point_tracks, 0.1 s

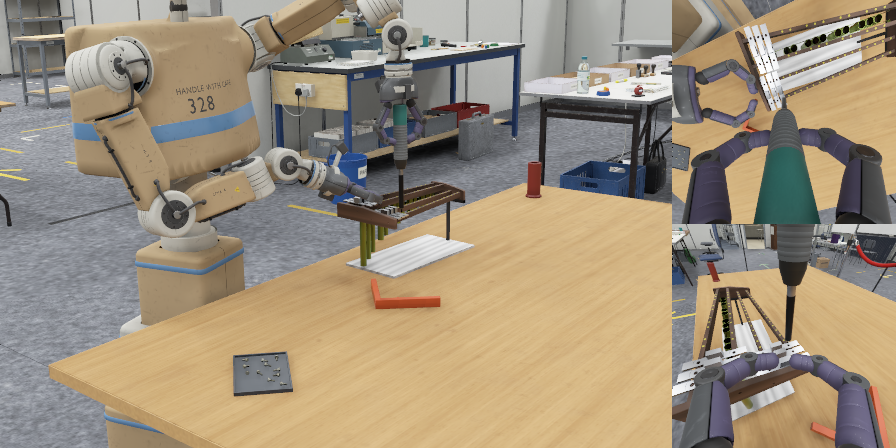R 92 -57 1890, 86 29 43, 37 24 -90, 10, tips 0 -13 130, 0 13 131. L 140 -171 1872, 5 97 25, 86 -17 49, 24, tips 0 21 130, 0 -19 130. Base. Camera 640, -3 -96 -27
0: (329.9, 180.0, 1.839)
1: (374.2, 195.5, 1.904)
2: (379.8, 198.4, 1.876)
3: (0.000, -0.013, 0.130)
4: (0.000, 0.013, 0.131)
10: (397.9, 88.7, 1.842)
11: (407.7, 143.1, 1.883)
12: (391.2, 145.6, 1.862)
13: (0.000, 0.021, 0.130)
14: (0.000, -0.019, 0.130)
base: (0.000, 0.000, 0.000)

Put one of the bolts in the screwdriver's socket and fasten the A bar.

0: (330.0, 180.1, 1.839)
1: (374.3, 195.6, 1.904)
2: (379.9, 198.5, 1.877)
10: (397.7, 88.3, 1.842)
11: (404.7, 143.2, 1.879)
12: (393.8, 144.8, 1.865)
13: (0.000, 0.008, 0.123)
14: (0.000, 0.002, 0.118)
